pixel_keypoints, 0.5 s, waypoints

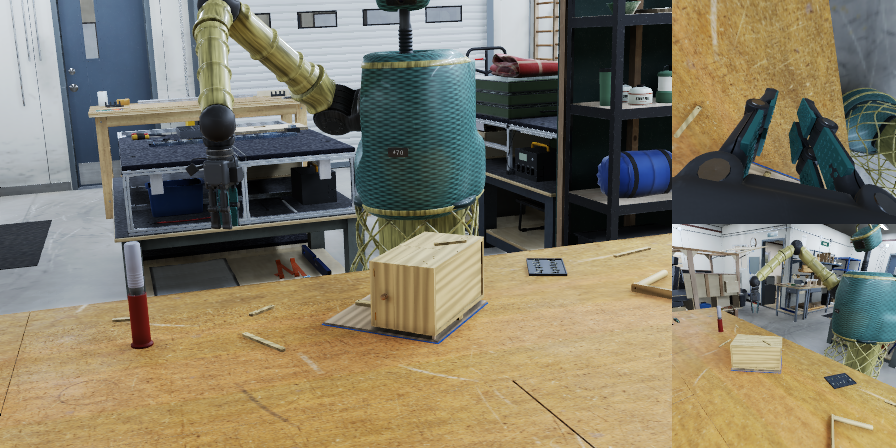R -265 -10 1955, 4 97 22, 33 -23 92, 26. Base. Camera 626, -5 -97 -22

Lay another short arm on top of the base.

R340461486341540483348531489 B500500500
